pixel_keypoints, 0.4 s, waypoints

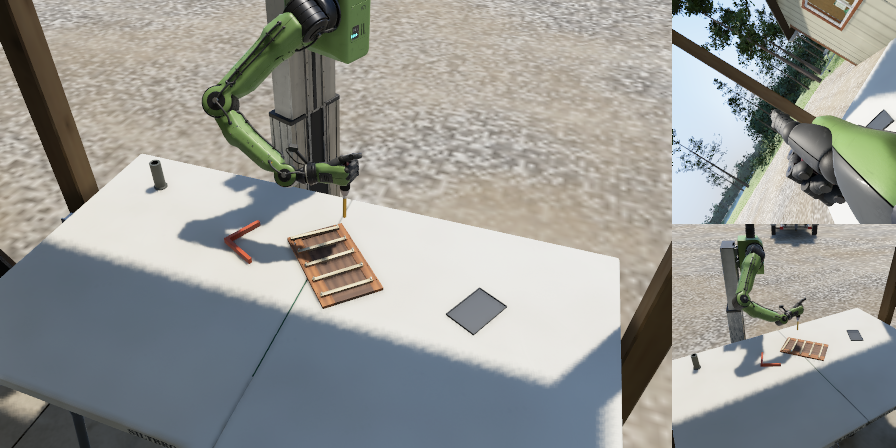R 75 -190 1616, 80 -47 36, 58 49 -65, 0, tips 66 95 80, 23 34 63, 5 31 58, -11 31 59. Base. Camera 1197, -1 -76 -65

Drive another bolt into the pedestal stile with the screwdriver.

R491447519523418518527422518t499501500i499504497m500505497r500503496 B500500500
